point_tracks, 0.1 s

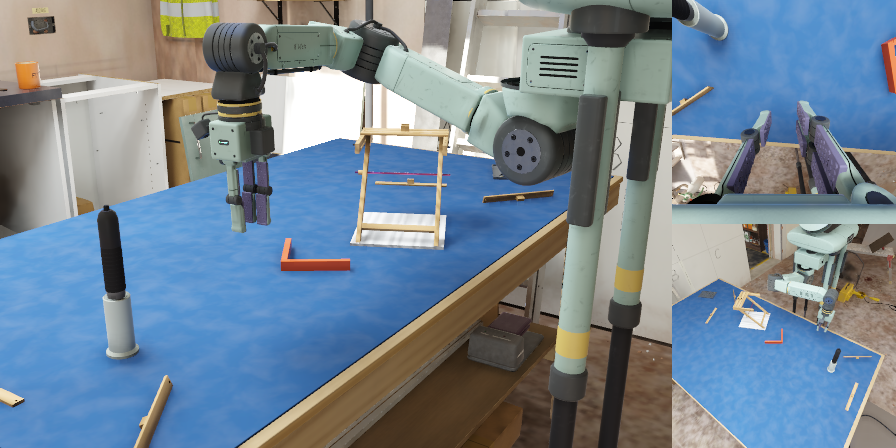R -132 -12 1105, 3 95 32, 50 -29 81, 32. Base. Camera 529, -1 -95 -32
0: (240.9, 135.8, 1.067)
1: (235.9, 219.9, 1.084)
2: (256.8, 209.9, 1.127)
base: (0.000, 0.000, 0.000)

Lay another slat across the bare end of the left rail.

0: (220.5, 148.1, 1.024)
1: (216.2, 235.6, 1.040)
2: (235.8, 224.5, 1.085)
